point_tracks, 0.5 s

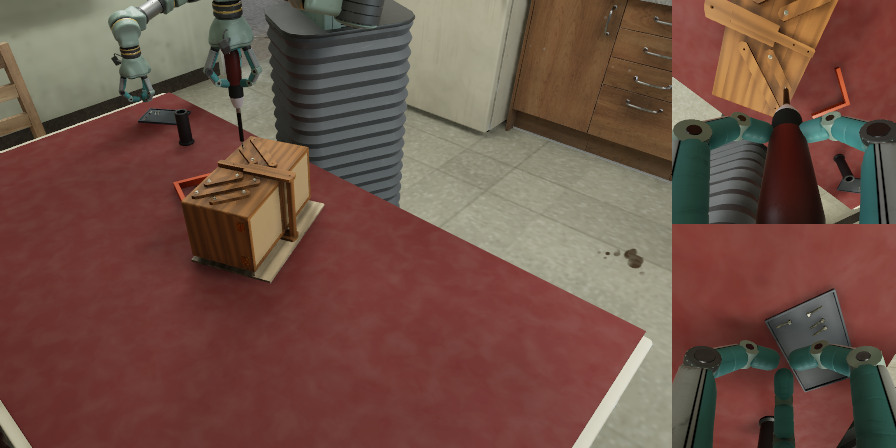R -629 -401 1776, 1 79 61, 90 -27 34, 11, tips 0 -14 133, 12 7 133, -12 6 132. L -221 -310 1219, 1 80 59, -85 32 -42, 25, tips 0 23 132, 18 -9 132, -17 -8 132. Base. Camera 835, -1 -79 -61
0: (132.8, 63.9, 1.702)
1: (136.6, 100.6, 1.771)
2: (146.4, 98.7, 1.781)
3: (0.000, -0.014, 0.133)
4: (0.012, 0.007, 0.133)
5: (-0.012, 0.006, 0.132)
10: (229.2, 29.3, 1.147)
11: (226.4, 86.1, 1.209)
12: (245.3, 81.8, 1.228)
13: (0.000, 0.023, 0.132)
14: (0.018, -0.009, 0.132)
15: (-0.017, -0.008, 0.132)
base: (0.000, 0.000, 0.000)

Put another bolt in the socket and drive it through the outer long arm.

0: (132.9, 63.8, 1.702)
1: (136.6, 100.5, 1.771)
2: (146.4, 98.7, 1.781)
3: (0.000, -0.013, 0.133)
4: (0.012, 0.007, 0.132)
10: (229.4, 31.2, 1.150)
11: (229.8, 87.0, 1.215)
12: (242.4, 84.1, 1.228)
13: (0.000, 0.008, 0.122)
14: (-0.001, 0.005, 0.114)
15: (-0.003, 0.001, 0.122)
